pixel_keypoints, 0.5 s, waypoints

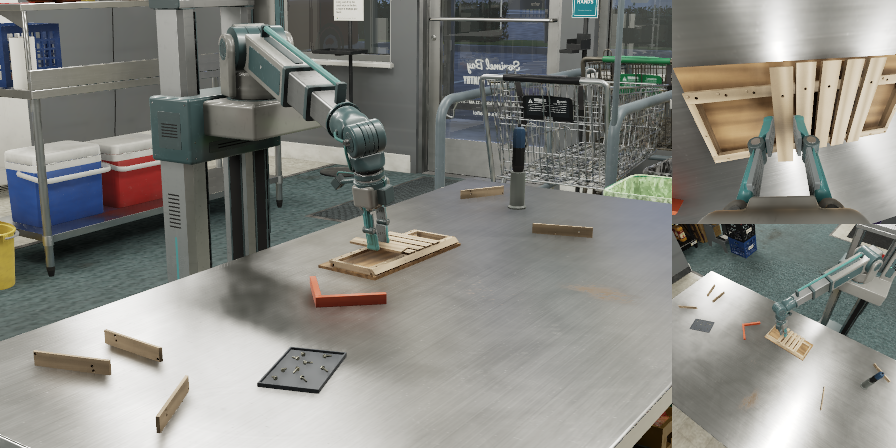R 89 34 2001, 14 91 38, 62 -38 68, 23. Base. Camera 578, -1 -97 -25

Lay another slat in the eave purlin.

R532450501534533502544522500
